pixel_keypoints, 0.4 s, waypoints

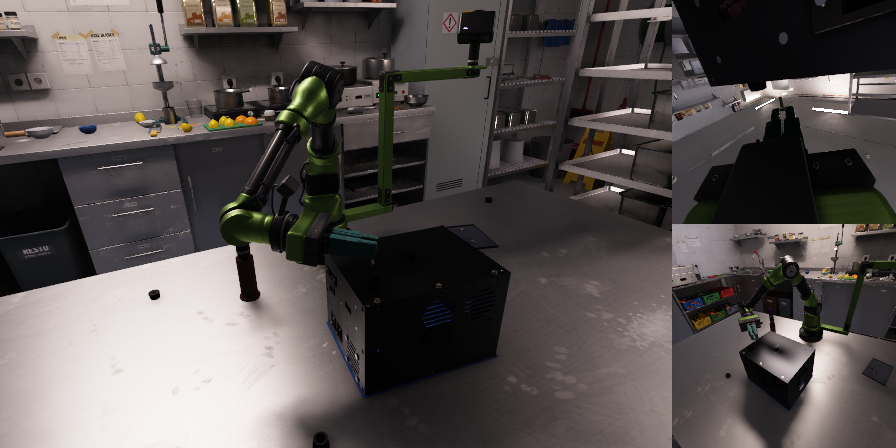R 52 36 598, 98 17 -14, 20 -41 89, 7. Camera 524, -3 -91 -42

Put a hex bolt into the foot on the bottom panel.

R458533466533559470534548464
